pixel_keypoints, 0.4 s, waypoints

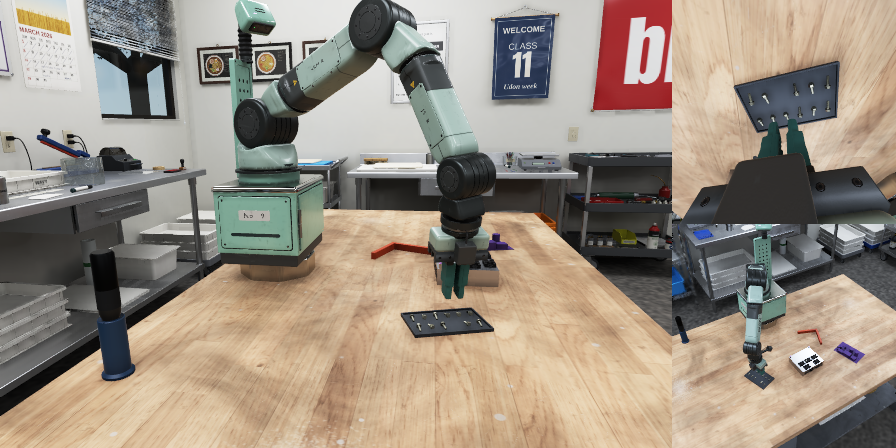R 219 124 833, 1 91 40, -100 4 -8, 12. Camera 372, -2 -98 -22

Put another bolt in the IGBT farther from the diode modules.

R612531476619626452601628449
